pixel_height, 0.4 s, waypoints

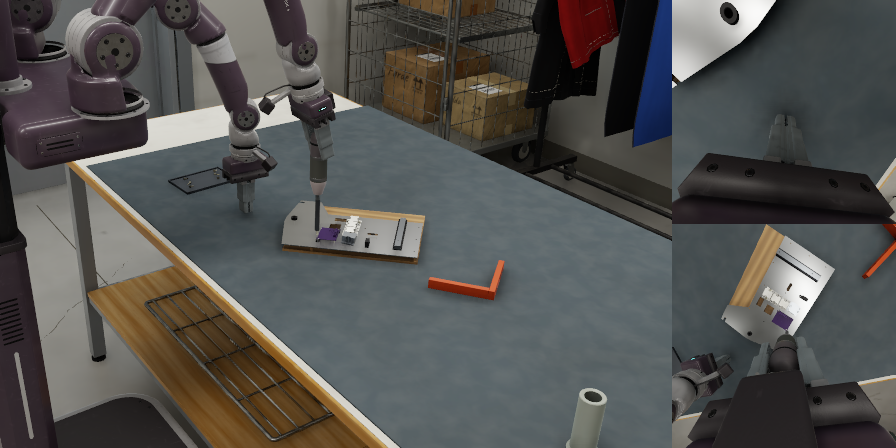R -16 615 1557, 22 97 13, 53 0 -85, 36. L -190 822 1712, 0 100 -2, -84 -1 -55, 2. Base. Camera 845, 1 45 89, 100 -2 0

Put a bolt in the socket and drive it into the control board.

R320147232500500500491 L244203025472500481502 B500500500
